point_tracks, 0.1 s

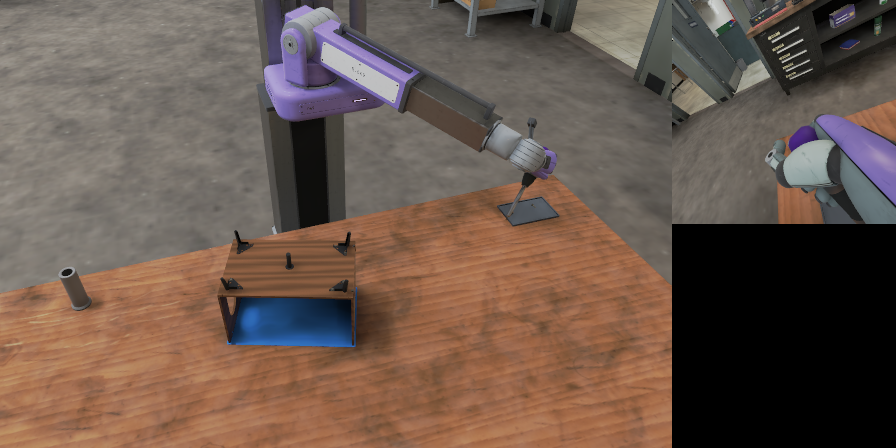R 547 -190 1570, -15 -16 98, 96 21 18, 0, tips 36 65 102, 19 31 74, 6 29 74, -8 26 69, -20 27 68. Base. Camera 1031, -3 -77 -64
0: (551.5, 157.4, 1.453)
1: (525.9, 154.7, 1.568)
2: (532.3, 156.3, 1.572)
3: (0.036, 0.065, 0.102)
4: (0.019, 0.031, 0.074)
5: (0.006, 0.029, 0.074)
6: (-0.008, 0.026, 0.069)
7: (-0.020, 0.027, 0.068)
base: (0.000, 0.000, 0.000)

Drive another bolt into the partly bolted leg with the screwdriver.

0: (544.4, 159.9, 1.404)
1: (524.3, 157.3, 1.523)
2: (531.3, 158.9, 1.523)
3: (0.035, 0.068, 0.100)
4: (0.019, 0.030, 0.067)
5: (0.006, 0.028, 0.072)
6: (-0.008, 0.029, 0.053)
7: (-0.018, 0.027, 0.053)
